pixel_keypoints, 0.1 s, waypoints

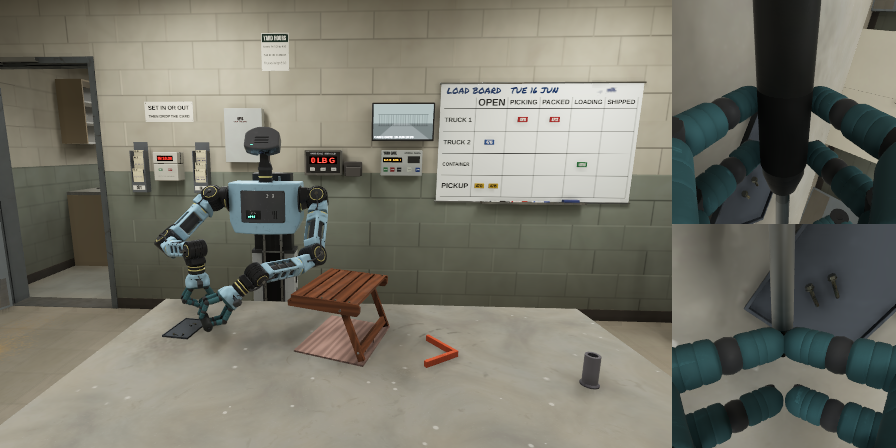R -505 307 1469, 0 98 18, -90 8 -44, 0, tips 19 -7 109, 19 7 109, -19 8 110, -19 -8 110. L -440 318 1345, -73 63 -26, -51 -76 -40, 23, tips 19 20 131, 19 -19 130, -19 -20 130, -19 19 130. Base. Camera 625, 0 -98 -18

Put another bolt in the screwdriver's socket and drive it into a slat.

R361575505367620507359622504t500494500i500505500m500504499r500496499 L399603495368634497373643493t500477490i500535480m500537477r500463477 B500499500
